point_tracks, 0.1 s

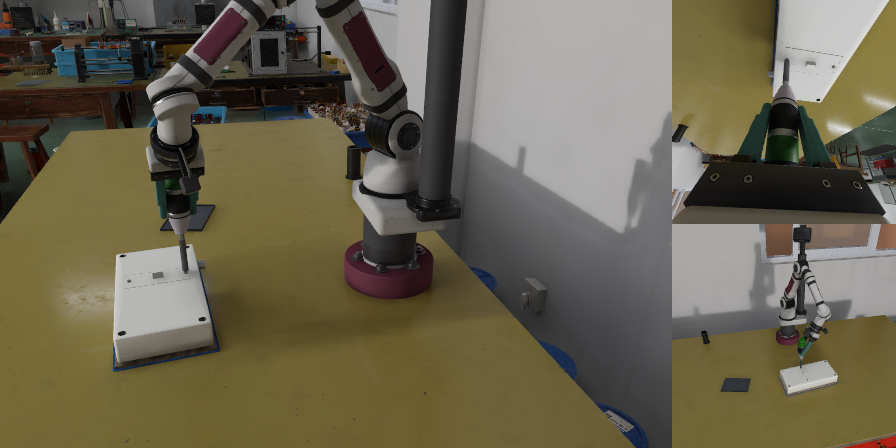R -269 -26 966, -19 60 78, -93 15 -34, 37. Camera 1303, 0 -91 -41
0: (174.9, 159.1, 0.873)
1: (193.9, 205.4, 0.975)
2: (159.7, 210.1, 0.956)

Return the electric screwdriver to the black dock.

0: (174.7, 151.0, 0.868)
1: (182.7, 199.7, 0.964)
2: (170.6, 201.3, 0.957)
